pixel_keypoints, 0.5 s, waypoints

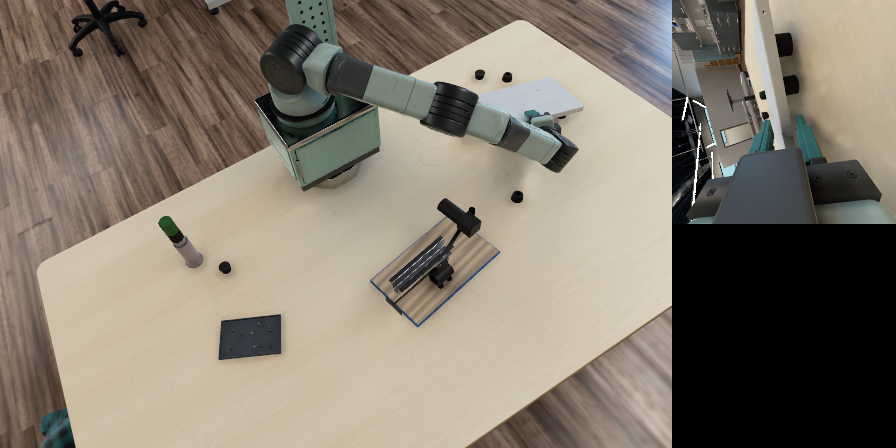R 539 -285 1356, 7 -52 85, 21 84 50, 33. Camera 1084, -13 -54 -83

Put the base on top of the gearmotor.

R705360494692327497692347491
